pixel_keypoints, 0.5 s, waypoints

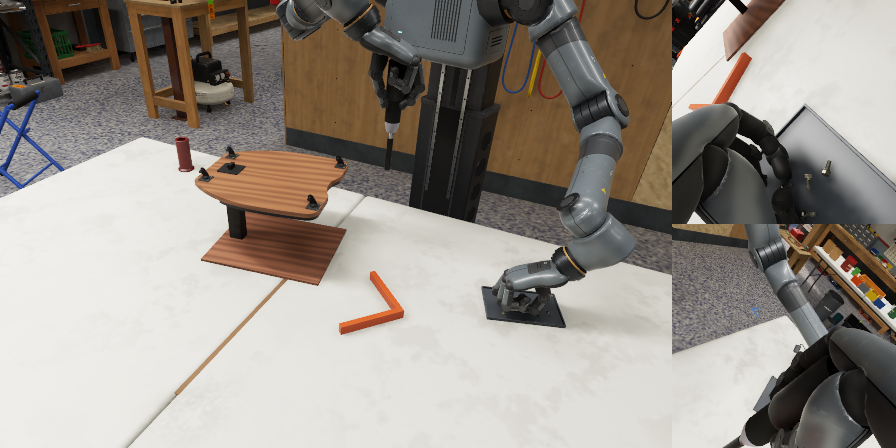R 109 -229 866, 2 82 57, 100 2 -7, 18, tips 8 28 122, 25 64 124, 6 61 124, -14 43 56. L 356 174 938, -6 88 46, 96 18 -21, 0, tips 17 -35 107, 25 -58 109, 6 -44 75, -13 -40 67. Base. Camera 1406, 2 -84 -54

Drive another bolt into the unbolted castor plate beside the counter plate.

R561209500551312499564312500t509535485i498481493m500484492r500500500 L692553501684632500670628502t500495500i500505500m500500500r500500500 B500500500
